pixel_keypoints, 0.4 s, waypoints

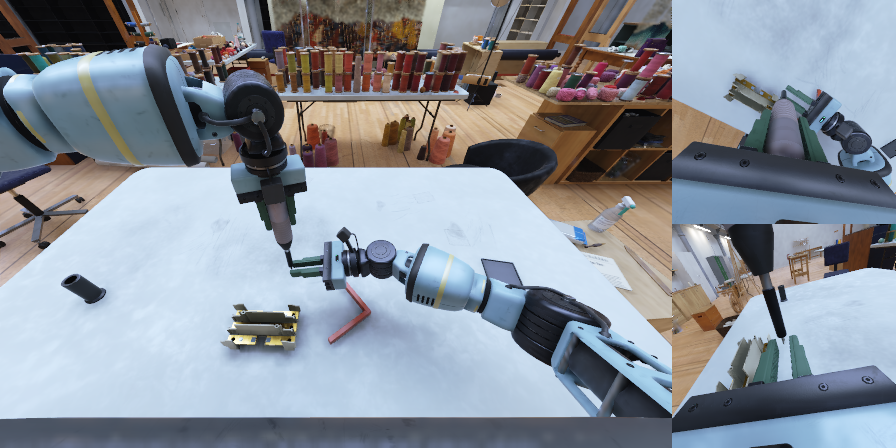R -98 110 554, -98 13 13, 0 -71 71, 17. L -109 -7 439, -1 71 71, 95 -22 23, 36. Base. Head 0 45. Camera 602, 0 -71 -71

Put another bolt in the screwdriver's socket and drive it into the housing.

R513560494465584492466565492 L424429453444509453433512472 B500500500 E500500
